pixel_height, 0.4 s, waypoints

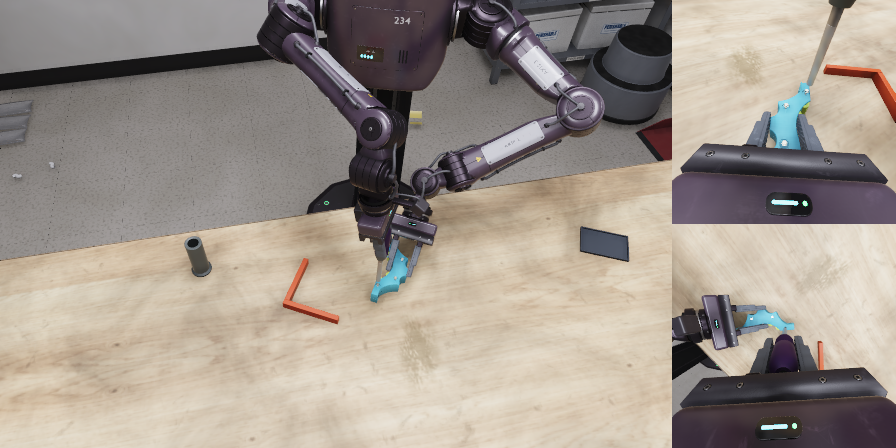R 97 915 666, 16 99 -5, -36 1 -93, 29. L 147 1071 712, -30 56 -77, -94 -1 35, 37. Base. Camera 1108, 0 79 62, 100 0 0

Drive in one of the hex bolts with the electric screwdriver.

R383245190500500500471 L399270030501500499491
